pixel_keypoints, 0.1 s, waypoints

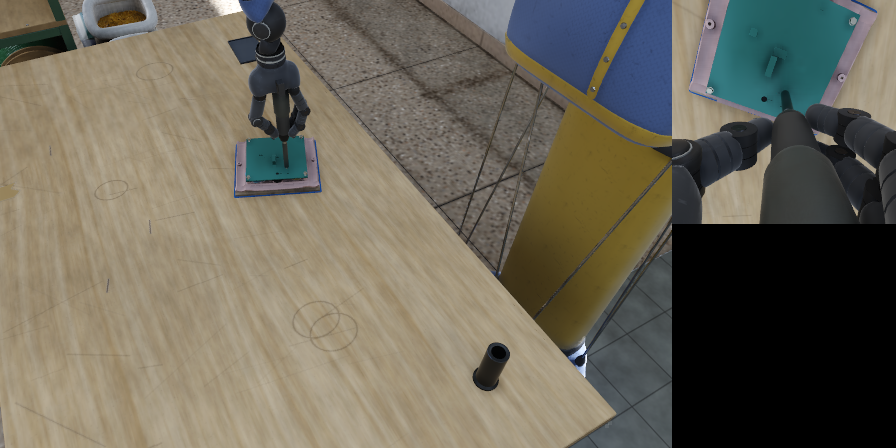R -127 -221 1225, 3 65 76, 92 -32 24, 19, tips 0 -18 176, 15 26 177, -15 22 178. Base. Camera 1696, 1 -66 -75

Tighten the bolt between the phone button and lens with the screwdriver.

R439293502440360504450356501t500520490i500492498m500480493 B500500500
